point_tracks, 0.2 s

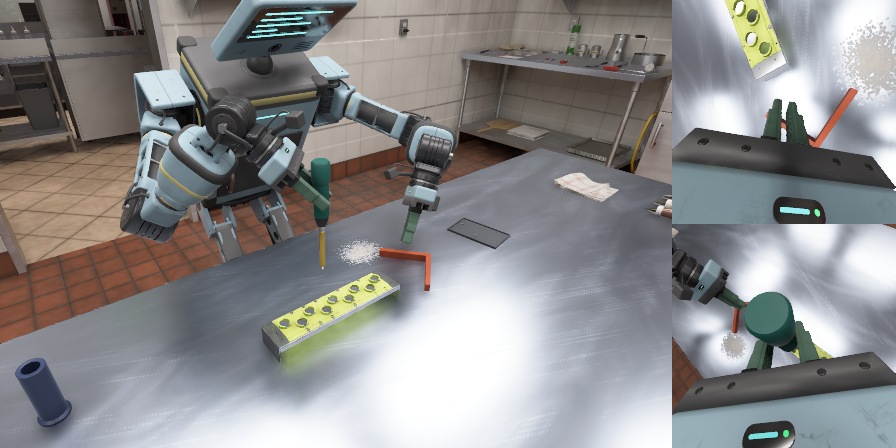R -24 -47 738, 73 62 30, -6 49 -87, 29. L 166 32 944, -27 96 8, -2 -9 100, 8. Base. Camera 601, 0 -87 -49
0: (271.4, 153.9, 0.701)
1: (323.3, 191.9, 0.759)
2: (320.9, 203.7, 0.716)
10: (420.6, 187.3, 0.934)
11: (404.6, 236.0, 0.958)
12: (407.0, 237.5, 0.930)
base: (0.000, 0.000, 0.000)

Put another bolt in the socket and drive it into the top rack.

0: (292.3, 155.8, 0.708)
1: (342.0, 196.6, 0.752)
2: (341.5, 201.4, 0.735)
10: (421.8, 189.0, 0.946)
11: (402.0, 236.4, 0.955)
12: (407.5, 237.7, 0.927)
